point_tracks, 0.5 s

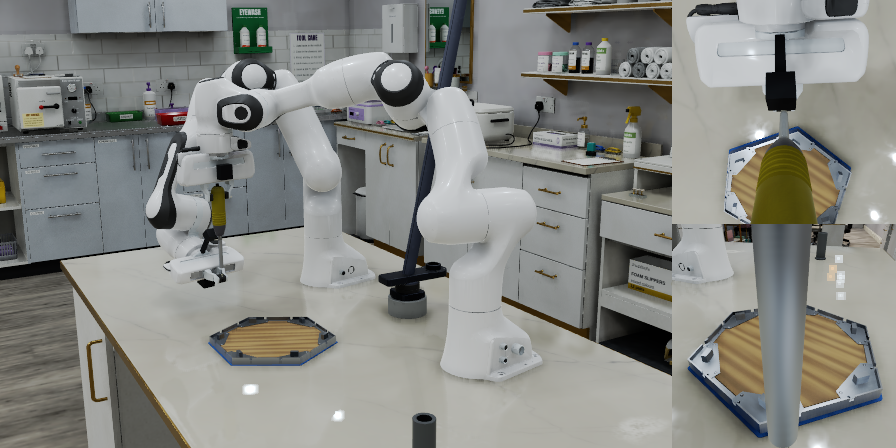R -296 138 2038, 62 41 -66, -77 16 -62, 2. L -294 -72 1983, 2 97 23, 79 -15 59, 34. Camera 707, -2 -97 -23
0: (195.4, 256.4, 2.118)
1: (222.9, 276.2, 2.045)
2: (215.6, 277.9, 2.031)
10: (214.2, 145.9, 1.956)
11: (226.1, 192.5, 1.999)
12: (207.0, 195.4, 1.967)

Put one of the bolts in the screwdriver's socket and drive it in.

0: (195.4, 256.4, 2.117)
1: (222.6, 276.3, 2.044)
2: (215.9, 277.9, 2.032)
10: (214.1, 146.8, 1.957)
11: (224.6, 193.5, 1.999)
12: (208.5, 196.2, 1.969)
